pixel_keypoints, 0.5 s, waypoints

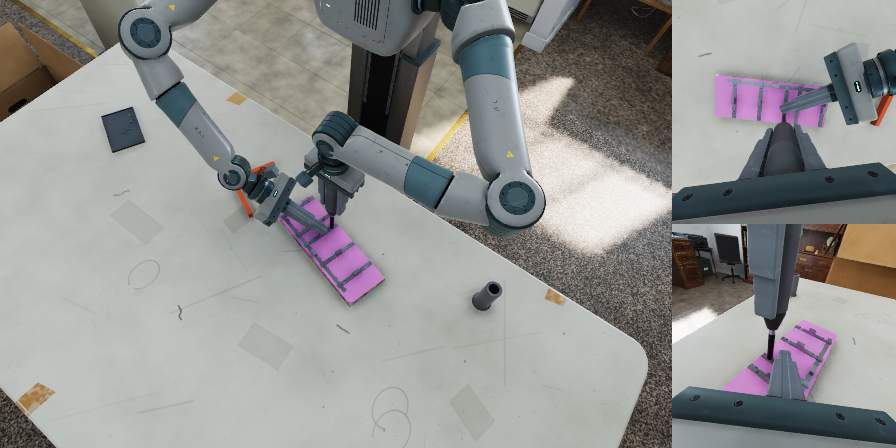R -37 12 1137, 80 52 30, -37 81 -45, 0. L -7 -48 1062, -2 46 89, -80 -54 26, 37. Base. Camera 1056, 3 -47 -88

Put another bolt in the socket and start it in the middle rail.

R446469502486502503483511503 L497428502493466497499473506 B500500500
